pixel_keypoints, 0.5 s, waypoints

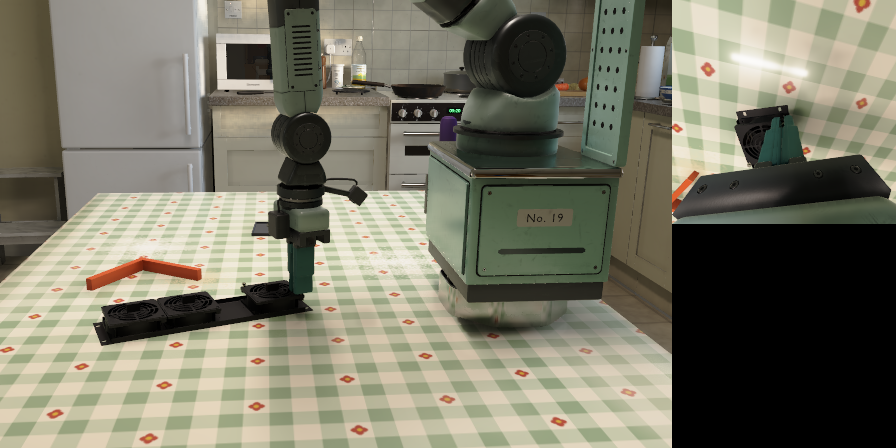R -53 90 1060, -1 97 26, 48 23 -85, 5. Camera 400, 1 -97 -25

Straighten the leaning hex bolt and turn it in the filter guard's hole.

R464474501467585499461592502
